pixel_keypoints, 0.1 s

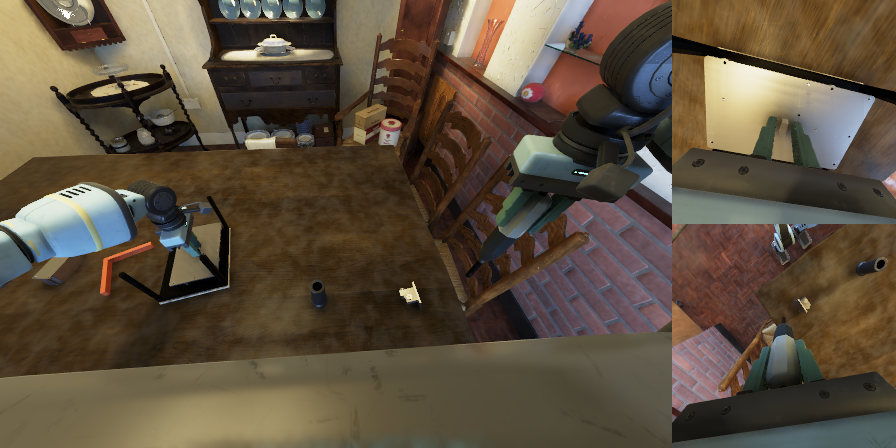R 282 -6 345, 1 65 76, -95 -22 20, 33. L -422 74 673, 0 65 76, 27 74 -62, 22. Base. Camera 633, 0 -64 -77

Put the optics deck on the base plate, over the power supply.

R746388495697497500666488494 L337495496
